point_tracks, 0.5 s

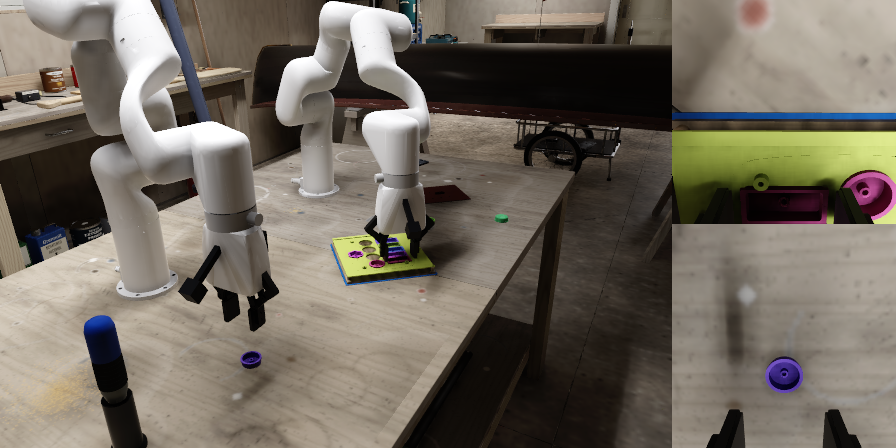R -146 136 842, 4 92 39, -85 -17 50, 45. L 137 53 1154, 4 92 39, -98 10 -15, 57. Camera 555, -4 -92 -39
0: (233.8, 240.0, 0.795)
1: (258.6, 314.3, 0.826)
2: (227.2, 303.8, 0.859)
10: (399.0, 195.5, 1.108)
11: (381.2, 249.6, 1.148)
12: (415.6, 245.8, 1.160)

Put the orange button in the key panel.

0: (233.7, 239.9, 0.795)
1: (258.6, 314.3, 0.826)
2: (227.1, 303.7, 0.859)
10: (408.3, 171.1, 1.146)
11: (392.6, 225.1, 1.182)
12: (422.1, 219.9, 1.203)
